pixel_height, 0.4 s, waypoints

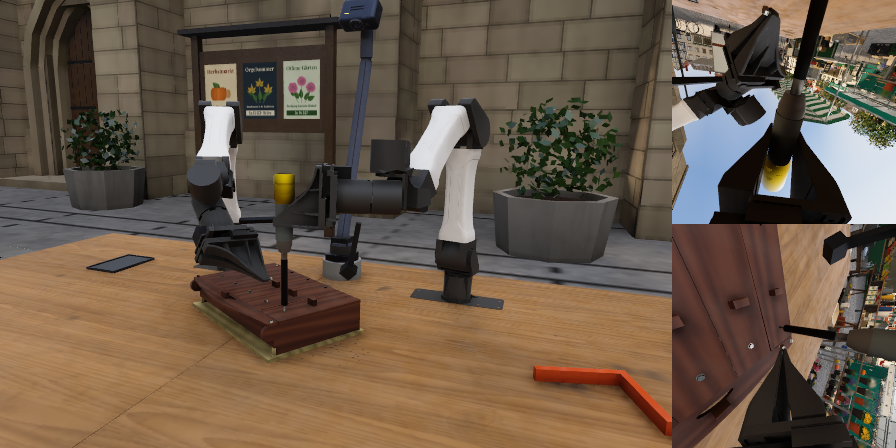R -125 253 818, 46 61 -65, 42 -79 -45, 2. L -88 147 781, -100 -2 2, -2 -1 -100, 29. Camera 368, 0 19 98, 100 -1 0

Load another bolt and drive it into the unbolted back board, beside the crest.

R263275115500500500498 L281222217501499499495
